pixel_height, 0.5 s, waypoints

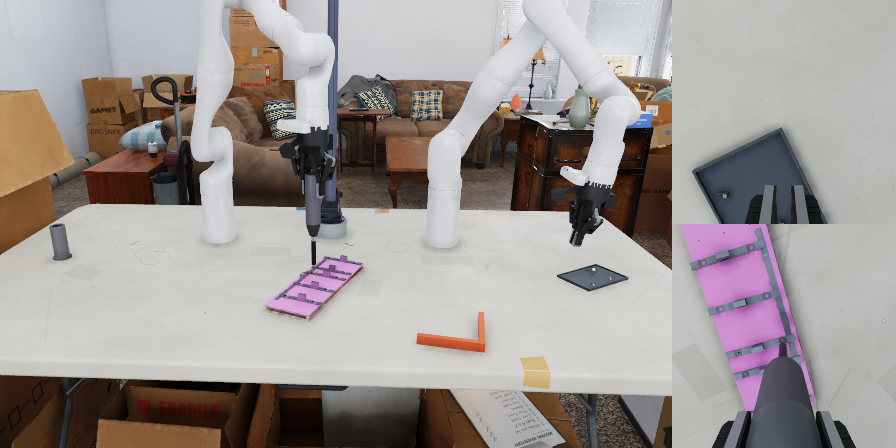R -53 343 1254, 0 100 1, -75 -1 66, 38. L 598 471 1265, -14 99 6, -5 -7 100, 8. Camera 585, 0 33 94, 100 0 0

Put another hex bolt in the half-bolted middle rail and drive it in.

R312185243500500500490 L601253061494491485501
